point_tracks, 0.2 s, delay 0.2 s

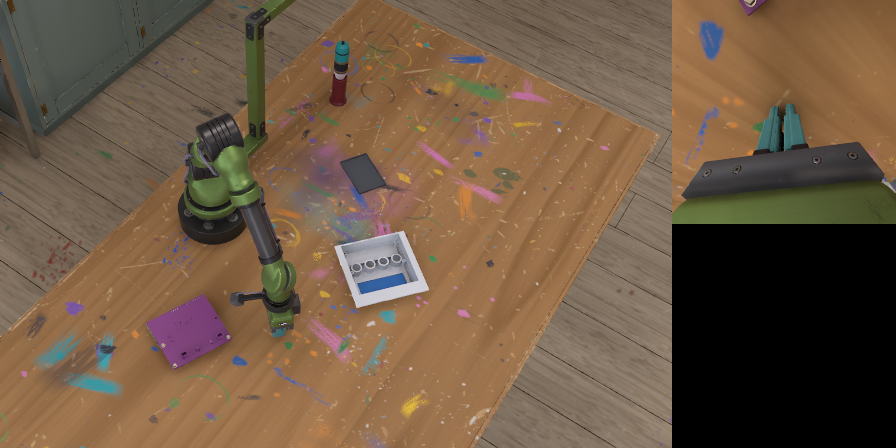R -130 234 1852, -6 58 81, -23 -80 56, 9. Camera 1657, 6 -58 -81
0: (277.4, 300.3, 1.755)
1: (278.3, 333.1, 1.844)
2: (275.8, 322.0, 1.860)

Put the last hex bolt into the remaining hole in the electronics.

0: (278.0, 295.2, 1.741)
1: (277.0, 328.7, 1.829)
2: (274.6, 318.4, 1.844)
